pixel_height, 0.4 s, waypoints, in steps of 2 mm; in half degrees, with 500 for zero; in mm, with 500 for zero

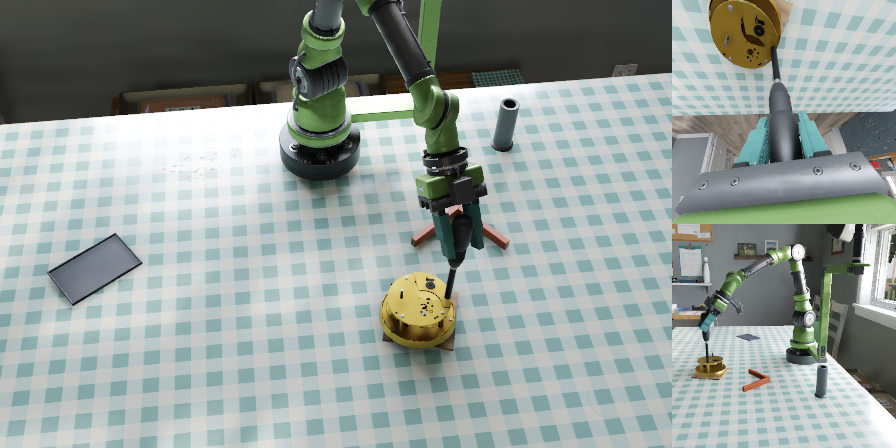R 194 994 801, 22 82 -54, 92 1 39, 39. Camera 1974, 0 76 65, 100 0 0

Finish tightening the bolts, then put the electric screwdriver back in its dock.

R461245488501500500490
